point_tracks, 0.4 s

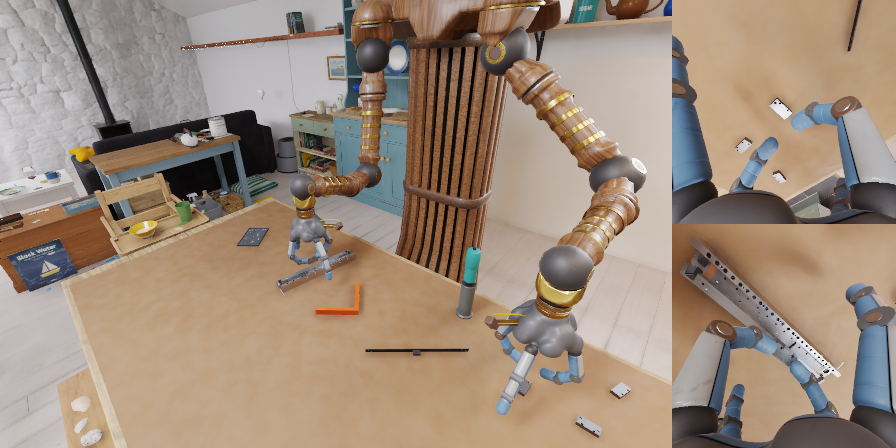R -86 128 1168, 7 87 49, -83 32 -45, 33, tips 0 -27 163, 115 0 177, 0 26 163, -115 0 177. L 438 323 735, 7 87 49, -66 -33 67, 33, tips 0 26 163, 146 0 157, 0 -26 163, -146 0 158. Base. Camera 737, -7 -87 -49
0: (307.1, 229.9, 1.110)
1: (317.3, 256.1, 1.180)
2: (304.4, 261.6, 1.157)
3: (0.000, -0.027, 0.163)
4: (0.115, 0.000, 0.177)
5: (0.000, 0.026, 0.163)
6: (-0.115, 0.000, 0.177)
10: (543.1, 329.4, 0.676)
11: (517.9, 360.0, 0.753)
12: (543.0, 374.7, 0.717)
13: (0.000, 0.026, 0.163)
14: (0.146, 0.000, 0.157)
15: (0.000, -0.026, 0.163)
16: (-0.146, 0.000, 0.158)
base: (0.000, 0.000, 0.000)

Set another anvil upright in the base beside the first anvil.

0: (307.5, 233.2, 1.112)
1: (316.0, 259.9, 1.179)
2: (306.8, 263.9, 1.162)
3: (0.000, -0.017, 0.157)
5: (-0.001, 0.011, 0.153)
6: (-0.116, 0.000, 0.177)
10: (543.1, 329.2, 0.676)
11: (517.9, 359.9, 0.753)
12: (542.9, 374.6, 0.718)
13: (0.000, 0.027, 0.163)
14: (0.147, 0.000, 0.157)
15: (0.000, -0.027, 0.163)
16: (-0.145, 0.000, 0.158)
